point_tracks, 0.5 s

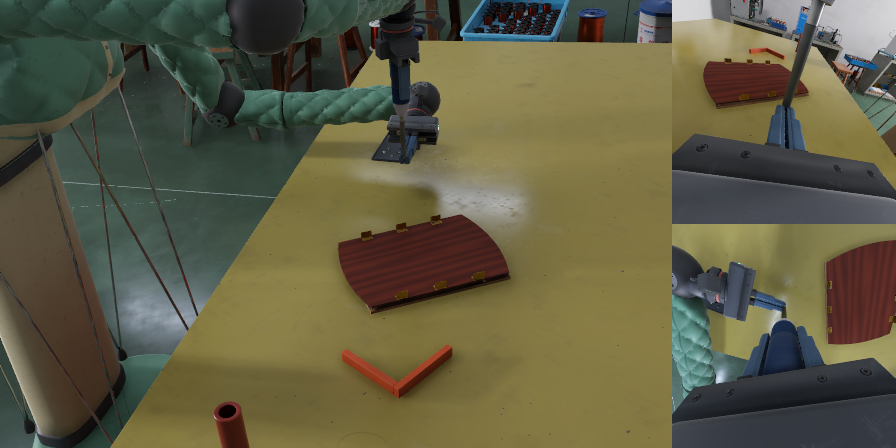R 134 -279 1591, 9 84 54, 29 50 -82, 36. L 153 -147 1689, -25 71 -66, -96 -8 28, 2. Camera 1655, -9 -84 -54
0: (396.7, 32.6, 1.526)
1: (394.8, 84.0, 1.614)
2: (404.5, 93.4, 1.568)
10: (414.2, 122.3, 1.768)
11: (399.3, 156.0, 1.692)
12: (408.9, 156.6, 1.686)

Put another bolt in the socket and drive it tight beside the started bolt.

0: (396.7, 32.0, 1.526)
1: (397.8, 86.3, 1.599)
2: (401.3, 89.7, 1.583)
10: (414.1, 122.8, 1.768)
11: (395.9, 156.3, 1.694)
12: (412.2, 157.3, 1.684)
